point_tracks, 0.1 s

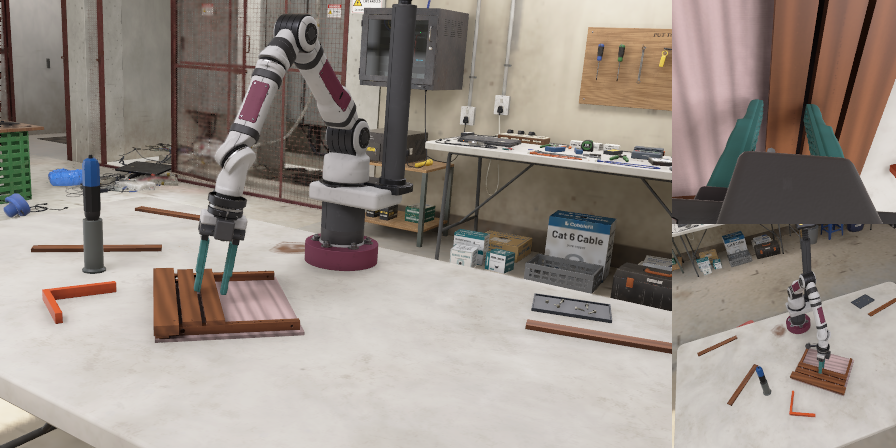R -230 114 1294, -21 96 19, -95 -15 -29, 37. Camera 468, 5 -97 -24
0: (221.9, 222.6, 1.272)
1: (225.4, 287.0, 1.302)
2: (194.8, 283.1, 1.286)

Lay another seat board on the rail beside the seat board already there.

0: (220.1, 223.0, 1.270)
1: (223.6, 287.5, 1.301)
2: (193.0, 283.7, 1.285)
